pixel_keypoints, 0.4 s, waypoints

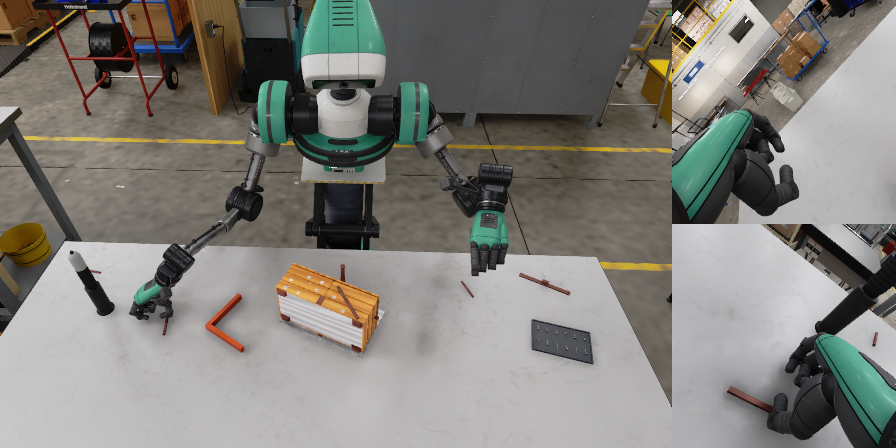R -504 266 1256, 2 82 57, -99 8 -7, 16, tips 17 25 106, 17 69 108, 6 43 75, -10 40 66, -21 39 59. L 307 107 989, -1 93 37, 30 -35 88, 8, tips 17 -30 106, 18 -63 108, 6 -43 74, -10 -40 66, -21 -39 60. Base. Camera 1053, -1 -73 -69

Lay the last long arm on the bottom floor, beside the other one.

R311594500331639502314642501t500500501i500500500m500500499r500500500l500500500 L644495500638565503637576497t500499500i500501500m500500499r500500500l501499500 B500500500
